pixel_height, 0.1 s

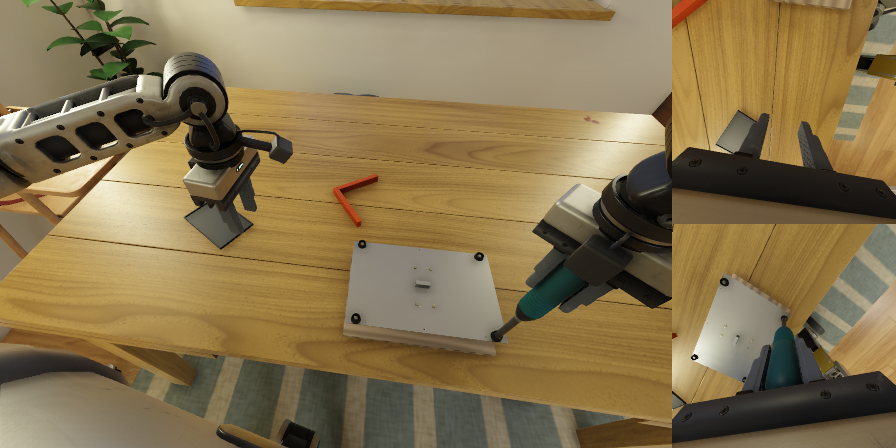R 262 317 164, 0 100 0, 62 0 -79, 31. L -154 358 319, 0 100 1, -26 1 -97, 40. Base. Head 18 50. Camera 540, 0 77 64, 100 0 0

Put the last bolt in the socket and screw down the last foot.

R551290219500500500490 L242214182 B500500500 E500500
